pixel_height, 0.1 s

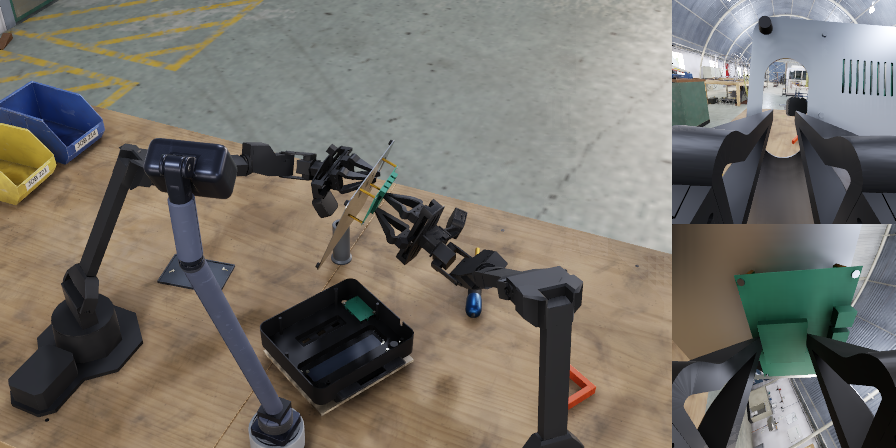R 74 992 1288, -72 -33 62, 31 -94 -14, 39. L 57 1007 1393, 90 -11 -42, -42 0 -91, 20. Camera 1282, -1 63 78, 100 2 0

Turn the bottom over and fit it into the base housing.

R383202290500500500490 L372176276500500500505
